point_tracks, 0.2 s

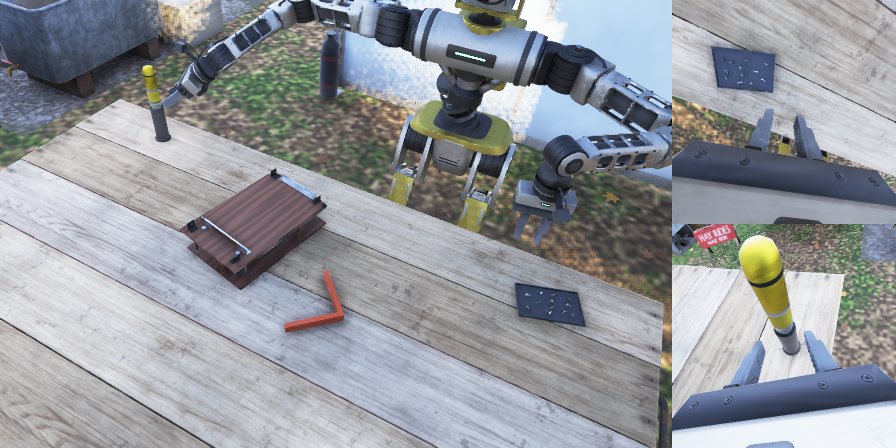R -483 -369 1447, -80 41 43, 3 -70 71, 56. L 413 23 1069, -6 72 70, -96 -24 16, 29. Base. Camera 921, 6 -71 -70
0: (197.5, 74.0, 1.395)
1: (165.8, 103.1, 1.420)
2: (172.7, 89.6, 1.474)
10: (546.9, 191.1, 0.986)
11: (515.4, 230.7, 1.073)
12: (538.8, 236.3, 1.065)
base: (0.000, 0.000, 0.000)

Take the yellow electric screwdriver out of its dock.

0: (192.6, 74.9, 1.398)
1: (161.0, 103.9, 1.423)
2: (168.1, 90.4, 1.477)
10: (547.0, 191.1, 0.986)
11: (515.4, 230.7, 1.073)
12: (538.9, 236.3, 1.065)
